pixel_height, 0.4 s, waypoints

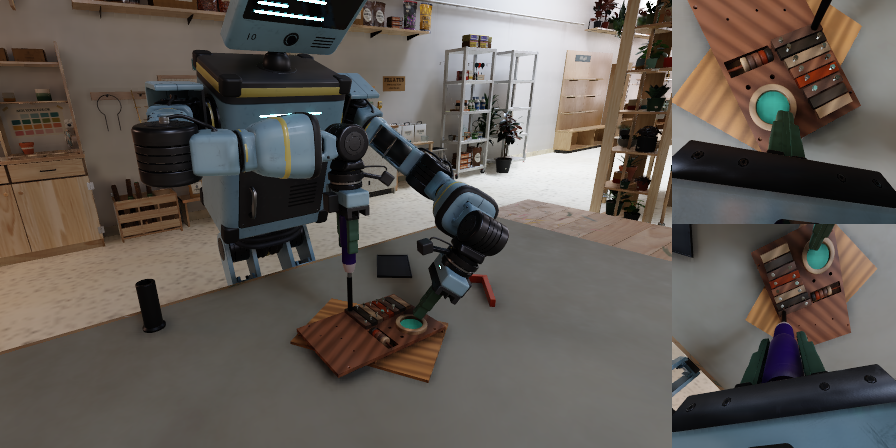R 16 285 730, 1 100 -1, 38 -1 -92, 35. L 162 428 693, -53 84 6, 12 0 99, 0. Base. Camera 472, -1 31 95, 100 3 0

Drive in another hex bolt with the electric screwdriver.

R347244186500500500486 L419314035501500499501 B500500500
